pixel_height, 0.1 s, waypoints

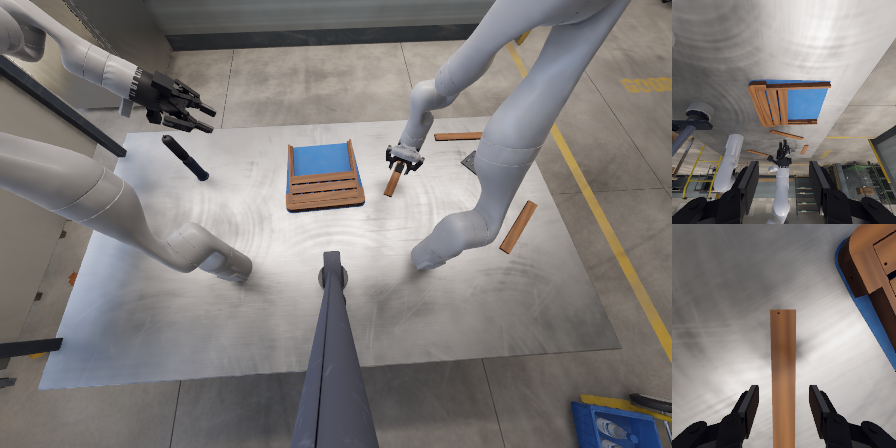R 243 723 513, 0 100 0, -91 0 42, 52. L -352 459 484, 71 70 4, -6 0 100, 53. Camera 800, 0 93 36, 100 0 0

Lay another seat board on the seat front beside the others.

R397172047500500500500 L204117341500500498500
